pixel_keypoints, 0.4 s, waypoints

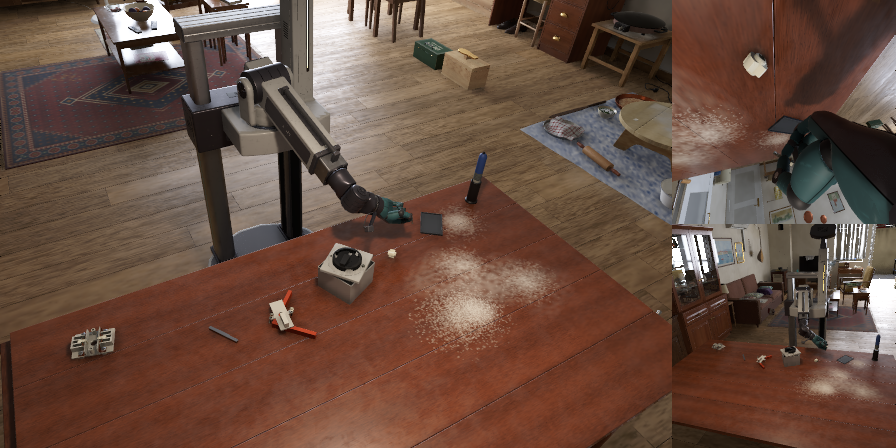R 255 -18 1604, 100 10 -2, 0 21 98, 0, tips 19 41 103, 20 54 103, 6 32 75, -8 29 67, -17 31 60. Base. Camera 1919, 3 -75 -66

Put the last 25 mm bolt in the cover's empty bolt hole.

R539482500576489495575489495t501502499i500499499m500500500r500500499l501500500 B500500500
